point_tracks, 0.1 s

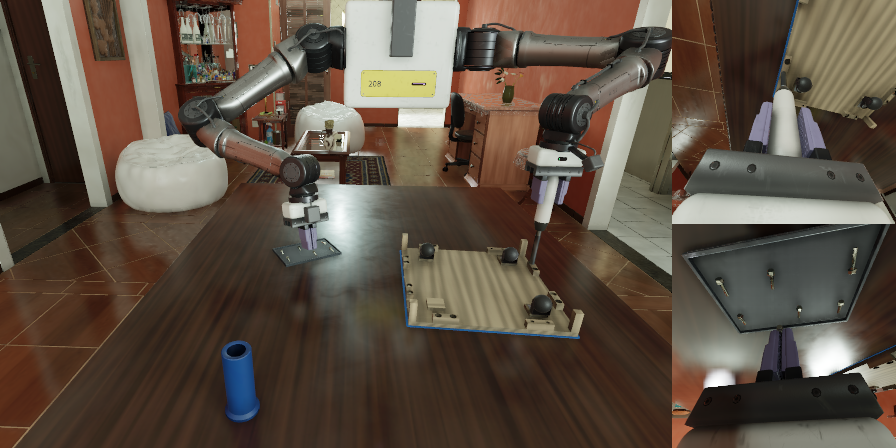R -64 46 975, 10 97 20, 87 -19 46, 2. L 451 -59 873, -2 93 36, -100 -2 1, 30. Base. Camera 466, 1 -92 -39
0: (302.0, 192.6, 0.951)
1: (303.9, 243.3, 0.970)
2: (312.1, 241.4, 0.980)
10: (558.4, 138.7, 0.830)
11: (534.6, 195.0, 0.873)
12: (557.9, 195.5, 0.873)
base: (0.000, 0.000, 0.000)

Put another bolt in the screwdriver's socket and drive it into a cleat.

0: (301.9, 192.6, 0.951)
1: (304.2, 243.2, 0.970)
2: (311.7, 241.5, 0.979)
10: (560.1, 131.8, 0.824)
11: (542.7, 189.0, 0.867)
12: (552.7, 189.2, 0.867)
